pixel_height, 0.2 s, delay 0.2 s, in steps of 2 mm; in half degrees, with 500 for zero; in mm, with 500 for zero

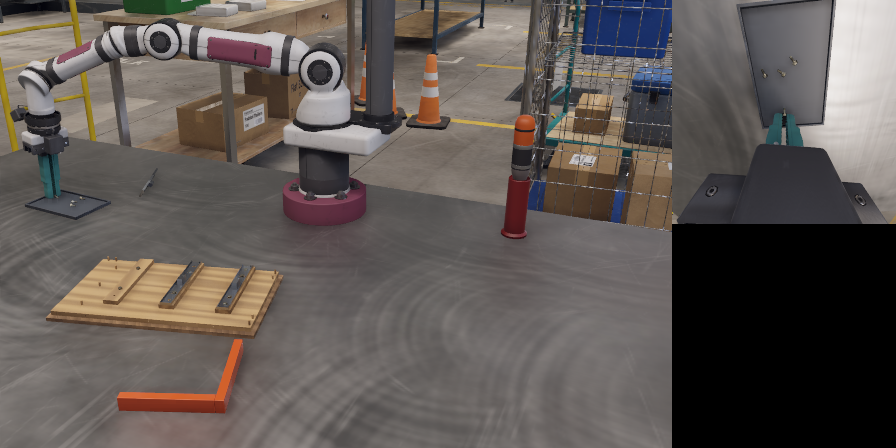R -610 541 1380, -8 100 5, -62 -1 -79, 6. Camera 1318, 0 41 91, 100 1 0

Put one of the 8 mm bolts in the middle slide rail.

R050180401499503498499
